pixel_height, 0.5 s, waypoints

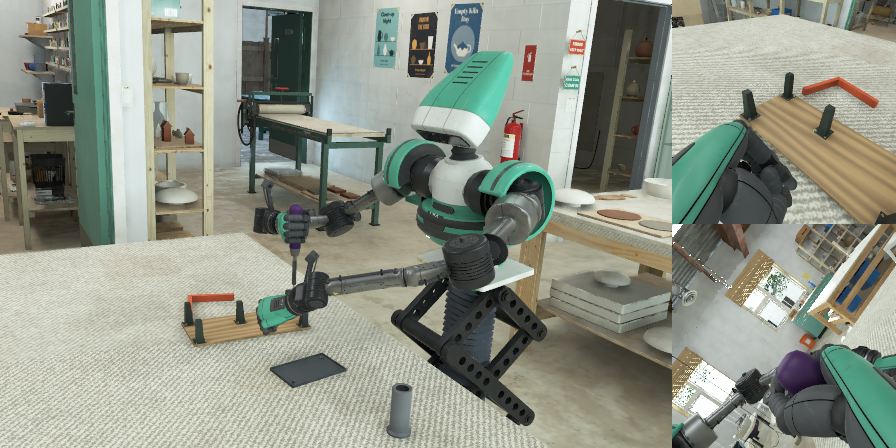R -22 385 1506, 96 -12 -26, -27 -8 -96, 0, tips 35 63 103, 20 35 71, 5 36 68, -9 33 63, -22 32 60. L -117 622 1413, 2 77 64, 100 0 -2, 0, tips 21 -44 81, 18 -47 124, 6 -43 74, -10 -40 66, -22 -39 60. Base. Camera 686, 1 25 97, 100 -5 0

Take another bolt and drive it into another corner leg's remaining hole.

R319219302500500501500t499502499i502510484m502509489r498511492l500510489 L274321064500500500500t500500500i499500500m500500500r500500500 B483401502
